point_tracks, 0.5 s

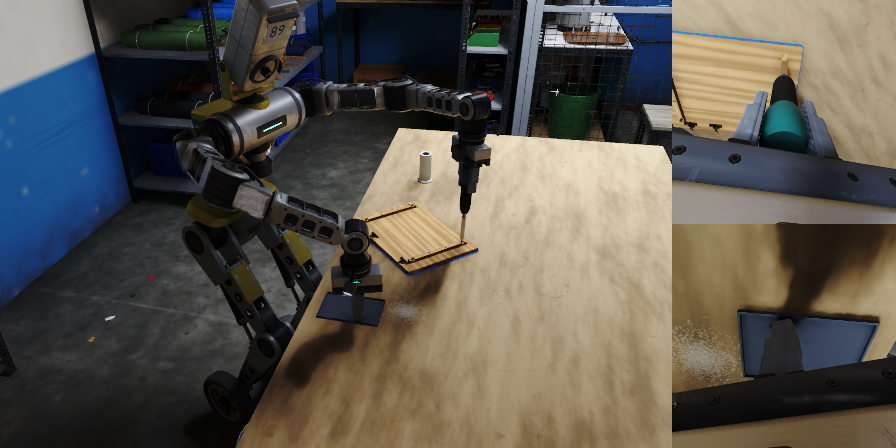R 51 206 1349, 5 86 50, -100 6 -1, 0. L 338 -101 1503, 3 86 51, 34 47 -81, 36. Base. Camera 888, -4 -86 -51
0: (355.2, 269.5, 1.288)
1: (361.3, 311.9, 1.349)
2: (352.6, 312.5, 1.349)
10: (470.5, 140.3, 1.442)
11: (472.0, 188.3, 1.480)
12: (460.6, 179.4, 1.525)
base: (0.000, 0.000, 0.000)

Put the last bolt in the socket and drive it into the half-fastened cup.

0: (354.7, 272.4, 1.292)
1: (360.3, 314.5, 1.353)
2: (351.7, 315.0, 1.353)
10: (470.2, 142.4, 1.443)
11: (470.6, 189.4, 1.486)
12: (461.3, 181.9, 1.523)
